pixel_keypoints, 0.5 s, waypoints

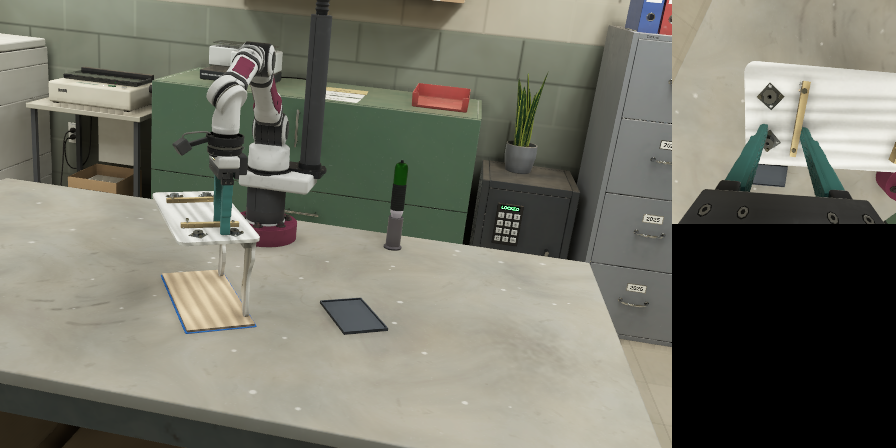R -218 -1 1401, -9 94 32, -36 -33 87, 47. Camera 669, 9 -94 -32

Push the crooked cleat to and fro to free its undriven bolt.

R388407500390506502382490498
